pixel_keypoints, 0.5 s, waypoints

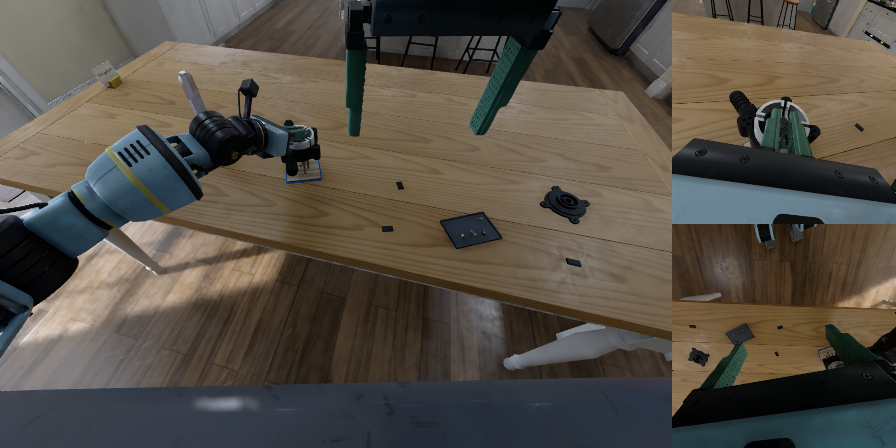R 78 -99 239, 0 58 81, -100 1 -1, 110. L -93 -217 602, 53 -33 78, 81 48 -35, 11. Base. Head -1 54. Camera 1245, 0 -59 -81

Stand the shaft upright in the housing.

R638098499 L423375521464372521457367514 B500500500
